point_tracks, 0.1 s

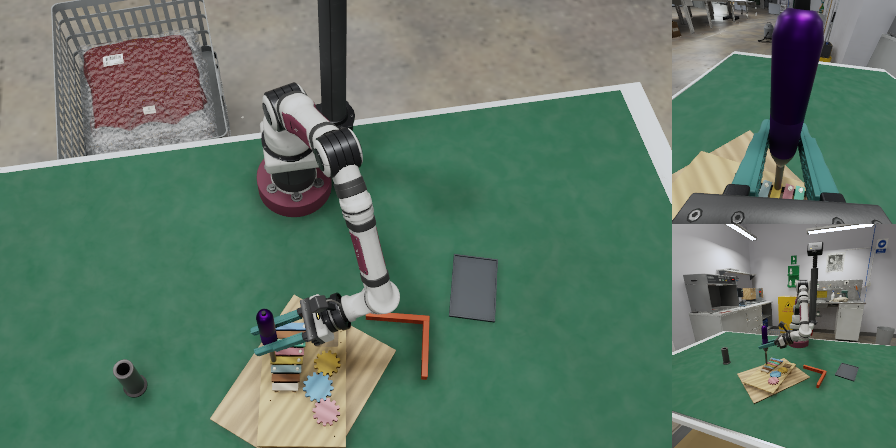R -142 217 1438, -91 35 21, -21 -85 49, 30. Camera 1504, -1 -50 -87
0: (317.2, 318.6, 1.413)
1: (261.0, 352.1, 1.426)
2: (256.5, 327.2, 1.451)

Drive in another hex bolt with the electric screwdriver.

0: (317.1, 318.0, 1.411)
1: (259.5, 343.9, 1.431)
2: (257.7, 334.1, 1.441)
